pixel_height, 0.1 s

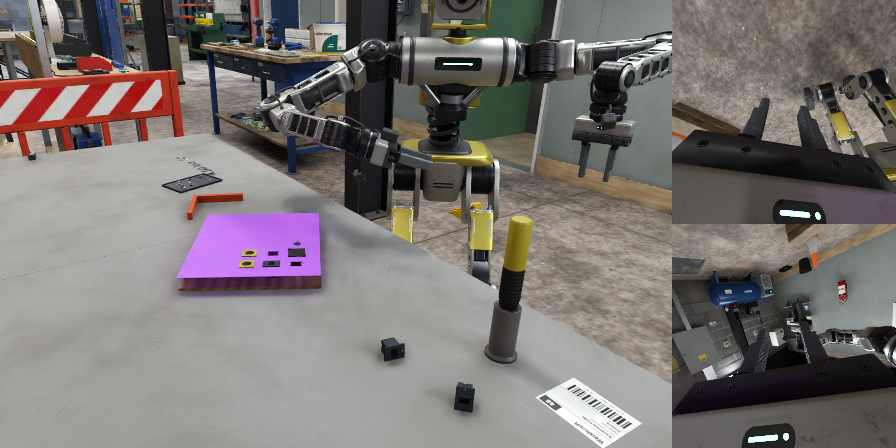R 200 315 1096, 96 26 -11, 11 0 99, 43. L 577 340 1093, 0 100 0, -80 0 60, 40. Base. Camera 485, 0 39 92, 100 0 0

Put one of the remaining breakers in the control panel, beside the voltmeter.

R424162169500501500500 L593174144500501500500 B540500501
